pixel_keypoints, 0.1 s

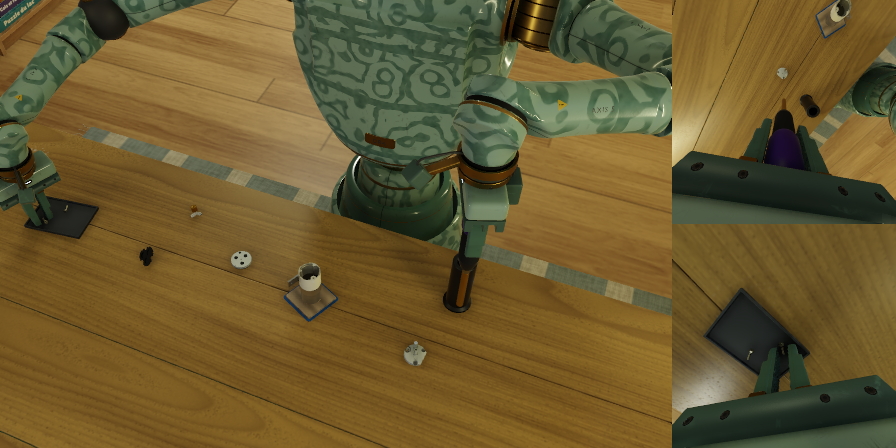R -554 -17 1300, 1 64 77, -74 52 -43, 13. L 179 15 907, 3 65 76, 4 -76 64, 35. Base. Camera 989, -1 -65 -76

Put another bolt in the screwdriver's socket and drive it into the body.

R183419500213480499200491500 L646419499634506487635524512 B500500500
